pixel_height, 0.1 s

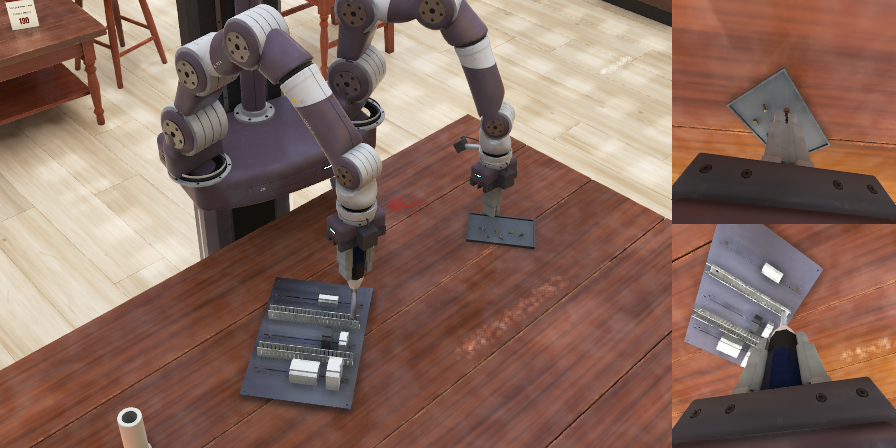R 42 1050 1147, 1 100 0, 84 0 54, 33. L 350 1172 1471, 5 100 -7, 79 0 61, 2. Base. Camera 1218, 0 64 77, 100 -1 0

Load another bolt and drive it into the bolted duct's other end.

R355263174500500500468 L489208047500497501498 B500500500
